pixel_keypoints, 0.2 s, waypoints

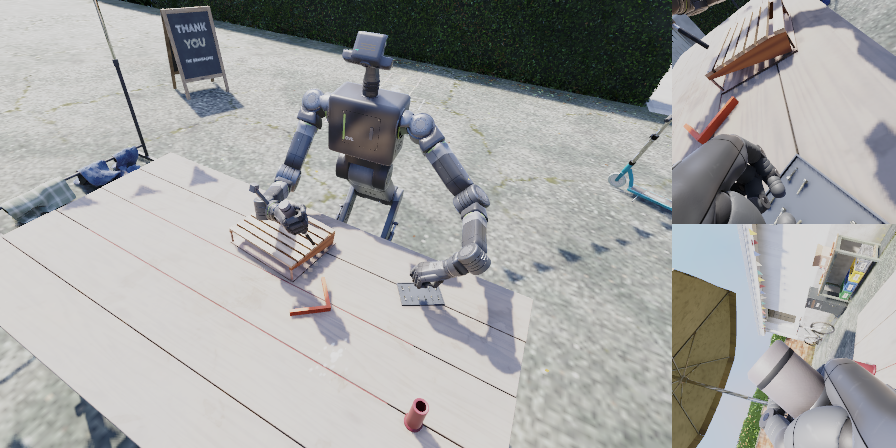R -72 -37 1031, 92 -24 -31, -5 72 -70, 0, tips 36 63 103, 19 35 72, 5 35 74, -9 29 69, -21 28 68. L 292 203 1167, -6 72 69, 94 27 -21, 6, tips 17 -32 106, 18 -62 108, 6 -43 74, -10 -40 66, -21 -39 60. Base. Camera 948, 5 -76 -65

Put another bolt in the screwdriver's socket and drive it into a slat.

R454487516488465520488470518t498511493i501511483m501505477r498514482l498512481 L598554507595594500585588504t500500500i500500499m500500500r500500500l500500500 B500500500
